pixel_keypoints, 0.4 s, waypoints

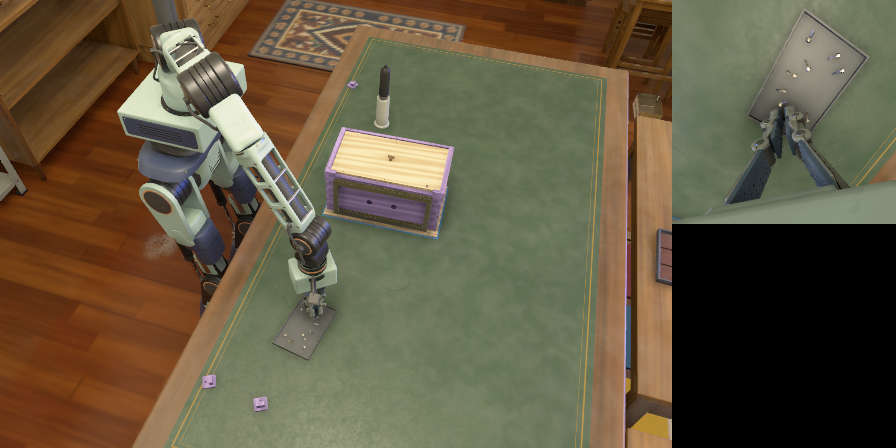R -50 200 1410, 1 63 77, -95 25 -20, 6. Base. Camera 2000, -1 -64 -77

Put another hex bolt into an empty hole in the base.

R493519474491577464483578462 B500500500
